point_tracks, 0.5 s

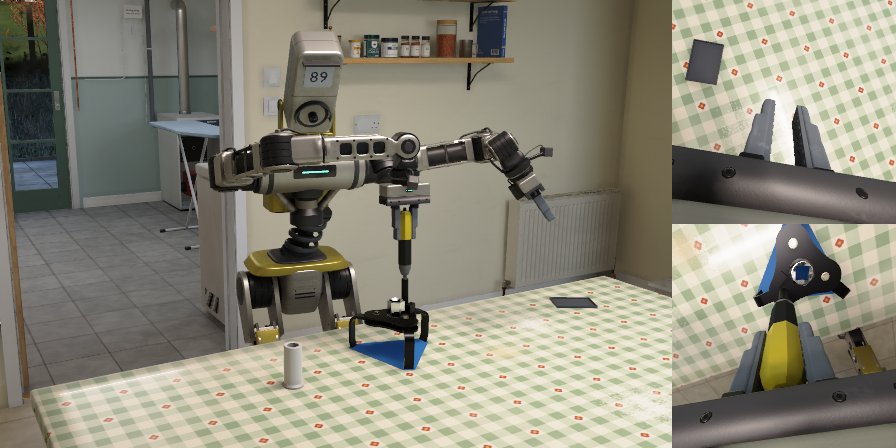R 162 24 1793, 2 99 17, -93 8 -35, 29. L 531 -24 1899, 58 80 16, -5 23 -97, 19. Base. Camera 703, 0 -97 -23
0: (403.6, 182.6, 1.772)
1: (413.0, 232.3, 1.801)
2: (394.2, 234.0, 1.784)
10: (521.5, 174.6, 1.880)
11: (549.2, 215.1, 1.880)
12: (545.8, 211.7, 1.918)
base: (0.000, 0.000, 0.000)

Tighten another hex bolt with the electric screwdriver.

0: (406.6, 186.3, 1.758)
1: (409.2, 236.3, 1.789)
2: (401.5, 237.0, 1.782)
10: (521.6, 174.7, 1.880)
11: (549.4, 215.2, 1.880)
12: (546.0, 211.9, 1.917)
